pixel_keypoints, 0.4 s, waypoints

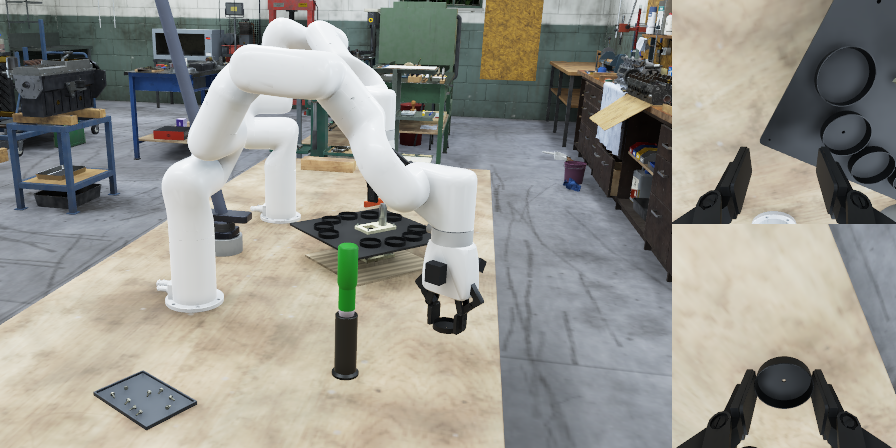R 209 175 1254, -1 96 29, 71 21 -67, 51. L 118 -89 1852, -2 96 29, -49 24 -84, 61. Camera 596, 2 -96 -29

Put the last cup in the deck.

R592503540578582539600597540 L552384553543448555557440550
